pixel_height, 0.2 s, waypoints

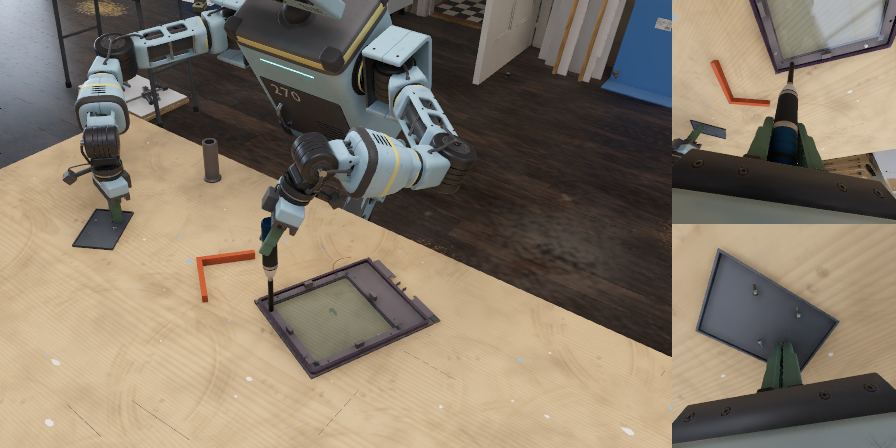R -495 974 1320, 0 100 0, -60 0 80, 2. L -104 800 1017, -43 90 -3, 6 0 -100, 30. Base. Camera 989, 2 59 80, 100 -4 0

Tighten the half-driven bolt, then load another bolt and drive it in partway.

R116216015499500500499 L265239195501499500470 B500500500
